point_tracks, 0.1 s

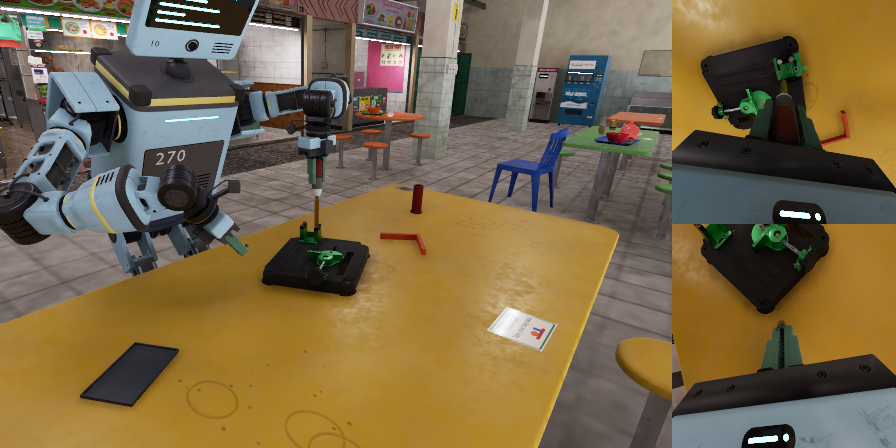R -219 57 948, 43 62 66, 66 28 -70, 4. L -55 -131 1187, -3 93 35, 62 -26 74, 30. Base. Camera 529, 3 -94 -35
0: (206.0, 214.9, 0.869)
1: (236.8, 246.2, 0.956)
2: (242.0, 249.5, 0.939)
10: (316.5, 135.2, 1.145)
11: (321.4, 176.0, 1.206)
12: (310.0, 179.0, 1.169)
base: (0.000, 0.000, 0.000)

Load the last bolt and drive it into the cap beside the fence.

0: (206.0, 214.9, 0.869)
1: (237.2, 246.4, 0.954)
2: (241.6, 249.2, 0.941)
10: (316.5, 135.2, 1.145)
11: (318.1, 176.9, 1.195)
12: (313.3, 178.1, 1.180)
